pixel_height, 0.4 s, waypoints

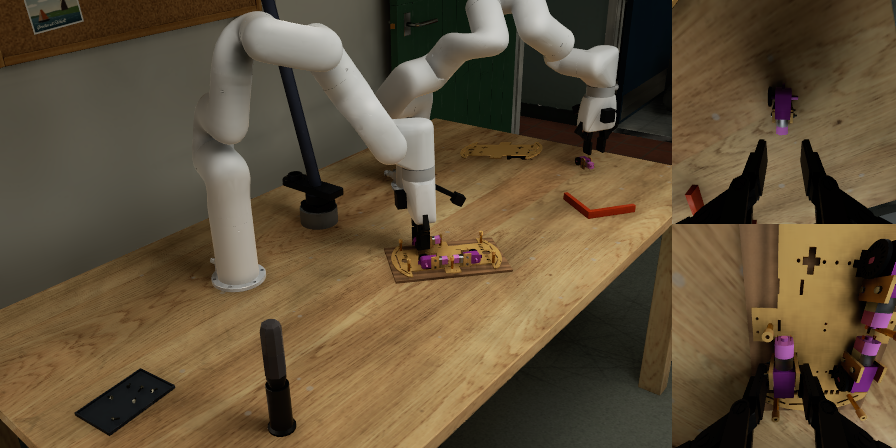R 156 766 1495, 3 100 -4, 14 -4 -99, 35. L 710 733 1955, 0 100 0, 96 0 29, 36. Camera 815, -3 44 90, 100 6 0

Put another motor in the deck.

R420236045494494496465 L593144083
